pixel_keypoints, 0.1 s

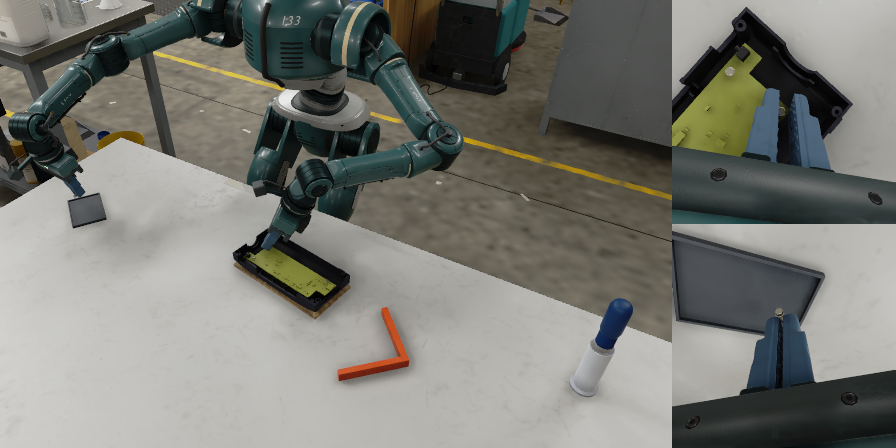R -635 -83 1362, 14 61 78, -83 -36 43, 2. L -147 39 1215, -50 62 60, 18 -61 77, 10. Base. Camera 854, 0 -77 -64

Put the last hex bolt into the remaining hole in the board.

R213386490243440492239437490 L457469496 B500500500
